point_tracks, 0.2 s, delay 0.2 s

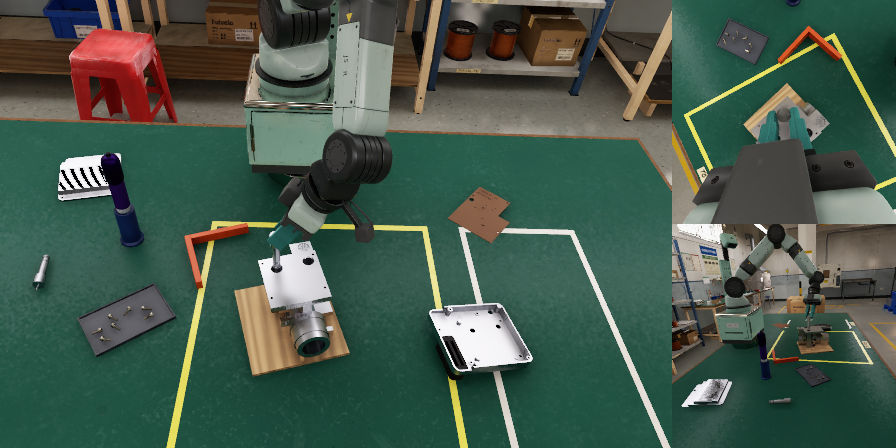R -90 18 932, -53 49 69, 29 -66 69, 19. Camera 869, 5 -72 -70
0: (317.6, 196.0, 0.849)
1: (275.9, 242.2, 0.919)
2: (284.2, 226.2, 0.945)

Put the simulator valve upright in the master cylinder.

0: (316.4, 205.3, 0.863)
1: (276.5, 248.1, 0.936)
2: (283.0, 235.4, 0.957)
